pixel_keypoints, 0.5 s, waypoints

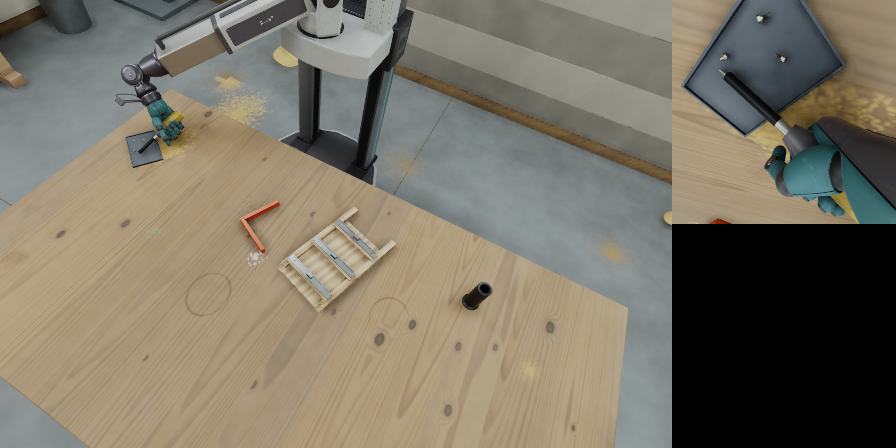R -541 -278 1197, 59 75 -31, -1 38 92, 0, tips 35 64 102, 19 32 74, 5 29 74, -9 26 68, -20 28 67. Base. Camera 943, 7 -54 -84

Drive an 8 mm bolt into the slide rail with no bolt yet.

R319342495334374495336380495t497504498i502499493m500500500r500501491l502500484 B500500500
